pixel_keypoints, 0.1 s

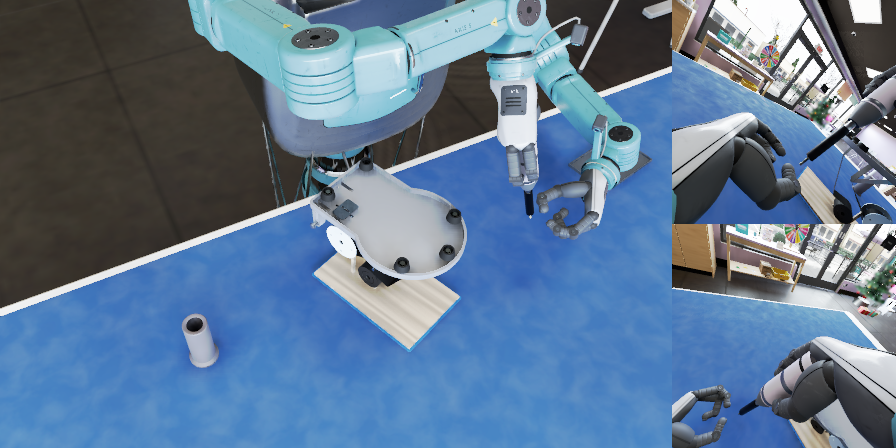R 282 -91 974, 32 53 79, -25 85 -47, 27, tips 7 28 123, 25 68 125, 6 71 125. L 345 -8 1113, -96 29 0, -24 -78 58, 6, tips 18 -32 106, 18 -63 108, 7 -43 74. Base. Camera 980, 0 -63 -78

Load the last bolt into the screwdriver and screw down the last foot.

R673306484680376484681402490t504516496i499493498m500491497 L771442485699473497706494495t499504500i499498500m499500500
